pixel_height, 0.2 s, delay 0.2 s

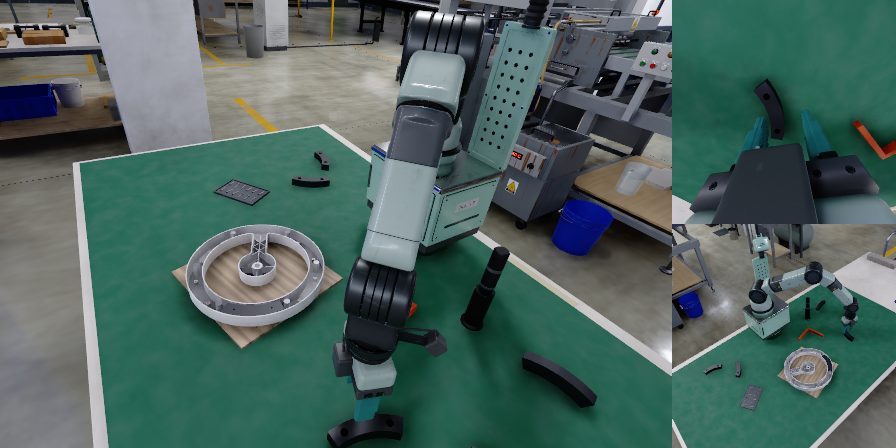R 71 532 301, -1 100 0, -18 0 98, 49. Camera 616, 4 58 81, 100 -6 0

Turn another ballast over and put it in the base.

R367402080500500500500
